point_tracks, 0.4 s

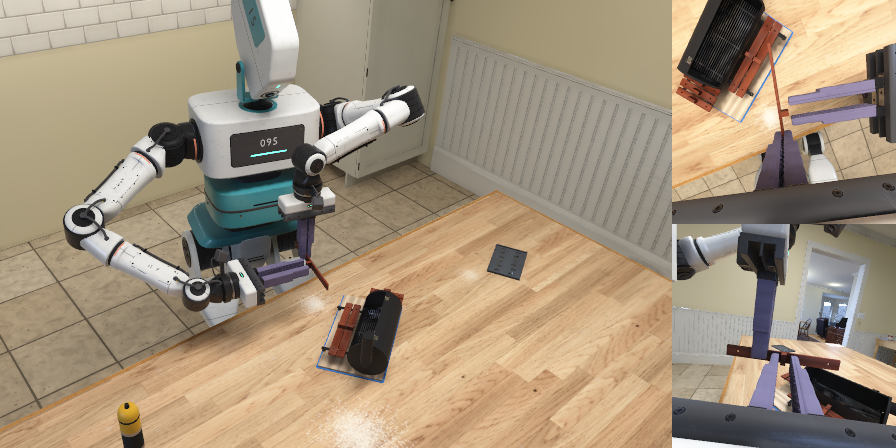R -84 106 1508, 89 -21 41, 45 52 -73, 18. L -78 71 1544, -6 83 55, -90 19 -40, 3. Base. Camera 1094, 6 -83 -55
0: (253.6, 278.8, 1.459)
1: (297.1, 262.3, 1.521)
2: (303.5, 271.2, 1.494)
10: (305.4, 210.8, 1.478)
11: (299.5, 252.6, 1.539)
12: (307.9, 250.7, 1.548)
base: (0.000, 0.000, 0.000)

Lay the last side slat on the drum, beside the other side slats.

0: (257.0, 277.9, 1.462)
1: (300.3, 261.5, 1.525)
2: (306.8, 270.3, 1.498)
10: (305.5, 210.7, 1.478)
11: (300.0, 252.5, 1.540)
12: (307.4, 250.7, 1.548)
